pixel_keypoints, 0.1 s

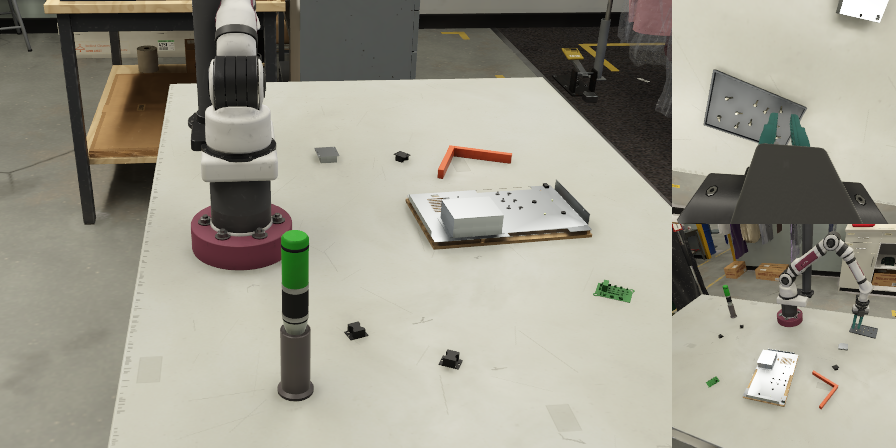R -187 -186 1856, -1 89 46, 26 44 -86, 18. Camera 1496, 2 -88 -47

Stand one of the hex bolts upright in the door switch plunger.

R408288502408365503411374503
